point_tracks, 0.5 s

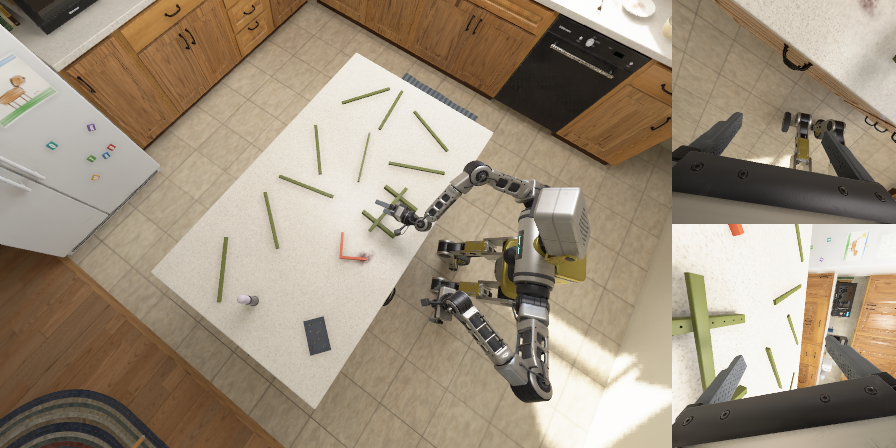R 215 -80 1306, -76 -40 52, -44 -29 -85, 110. L 386 313 1091, -3 30 95, 27 -92 29, 110. Base. Camera 1364, 4 -30 -95
0: (403.9, 215.7, 1.244)
1: (385.0, 210.4, 1.362)
2: (376.8, 200.9, 1.251)
10: (446.7, 302.6, 0.977)
11: (436.8, 287.0, 1.110)
12: (431.2, 320.4, 1.072)
base: (0.000, 0.000, 0.000)

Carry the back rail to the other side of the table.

0: (403.9, 210.0, 1.254)
1: (387.8, 209.3, 1.381)
2: (393.9, 185.3, 1.313)
10: (446.8, 302.6, 0.976)
11: (436.8, 287.0, 1.110)
12: (431.2, 320.4, 1.072)
